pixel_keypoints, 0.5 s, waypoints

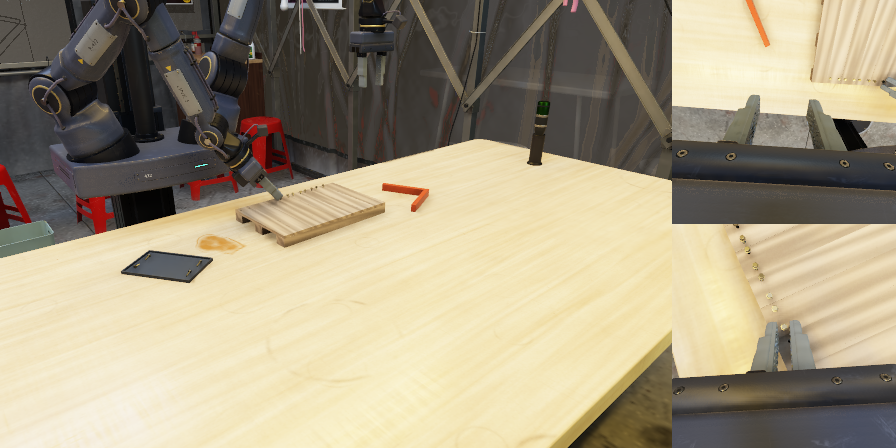R -151 -77 1267, 60 61 51, 35 37 -86, 11. L 91 -368 1292, 0 92 40, -77 25 -58, 48. Base. Camera 477, 0 -92 -40

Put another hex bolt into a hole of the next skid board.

R406394485435444485438448490 L535212500524288500543285500 B500499500
